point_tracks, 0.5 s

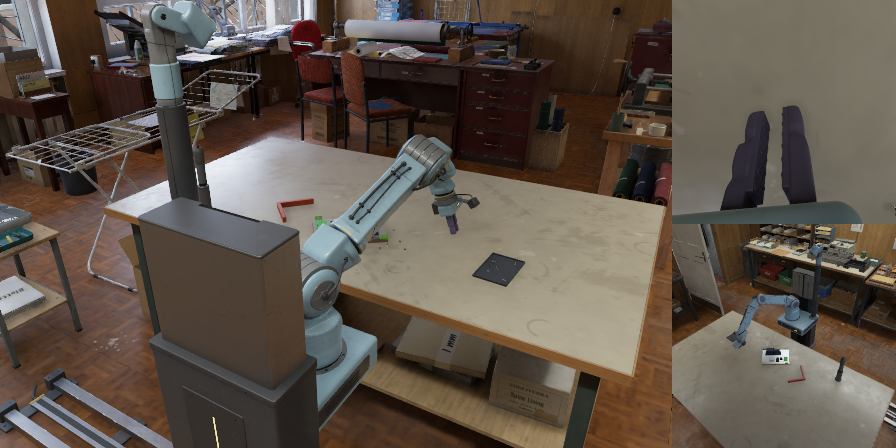R 356 17 1628, 29 91 28, -49 40 -78, 12. Base. Camera 1543, -2 -90 -44
0: (443.1, 191.7, 1.594)
1: (454.1, 226.4, 1.640)
2: (450.7, 230.6, 1.616)
base: (0.000, 0.000, 0.000)

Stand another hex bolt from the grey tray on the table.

0: (447.8, 203.0, 1.550)
1: (467.6, 234.0, 1.594)
2: (466.9, 239.3, 1.564)
